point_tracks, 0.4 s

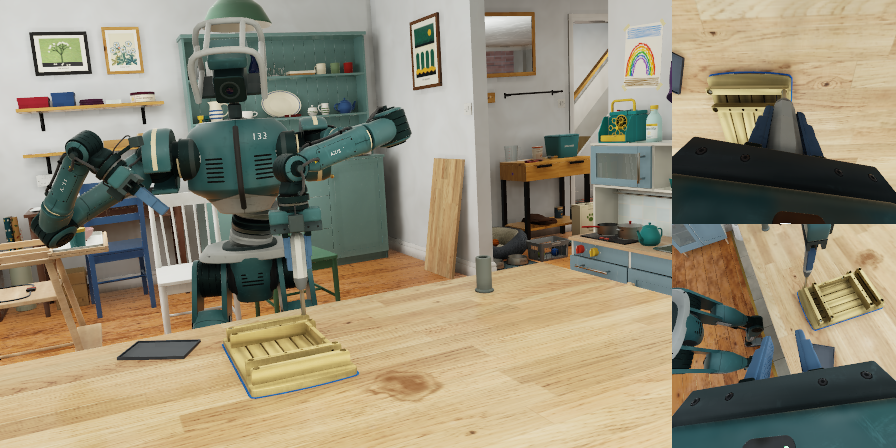R -391 -35 1340, 75 63 19, 19 6 -98, 32. L -80 87 1303, 8 98 16, 99 -10 11, 30. Base. Camera 447, -8 -98 -16
0: (116.7, 172.9, 1.317)
1: (161.7, 207.2, 1.365)
2: (159.6, 208.0, 1.314)
10: (293.3, 208.4, 1.284)
11: (309.7, 261.6, 1.306)
12: (286.8, 264.0, 1.300)
base: (0.000, 0.000, 0.000)

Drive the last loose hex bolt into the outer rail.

0: (116.7, 173.2, 1.316)
1: (161.7, 207.5, 1.364)
2: (159.6, 208.3, 1.314)
10: (293.7, 211.1, 1.285)
11: (303.3, 265.0, 1.305)
12: (293.8, 266.0, 1.303)
